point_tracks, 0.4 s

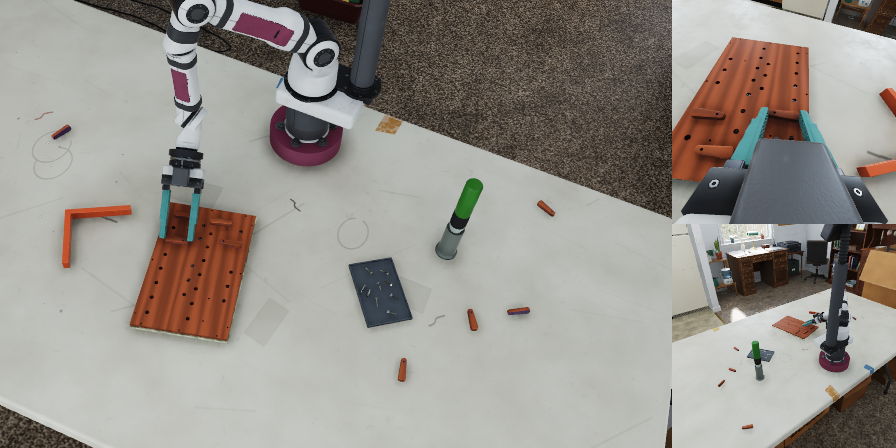R -327 20 1441, -12 99 1, -99 -12 -5, 45. Camera 1255, 11 -57 -82
0: (182.7, 174.9, 1.440)
1: (191.9, 234.7, 1.443)
2: (160.0, 231.1, 1.440)

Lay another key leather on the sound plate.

0: (182.8, 175.5, 1.442)
1: (195.4, 235.7, 1.445)
2: (156.7, 231.2, 1.441)
